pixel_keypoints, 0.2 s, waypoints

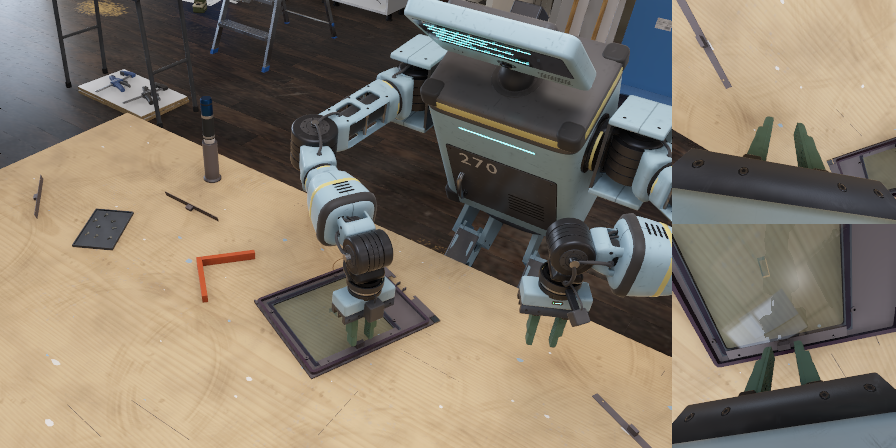R 48 216 1308, -4 80 59, 85 -28 44, 29. L 365 202 1194, -4 80 60, -99 -10 7, 30. Base. Camera 989, 4 -80 -59

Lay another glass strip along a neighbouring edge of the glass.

R522566498508642499529631497 L729603496699678493726676500 B500500500
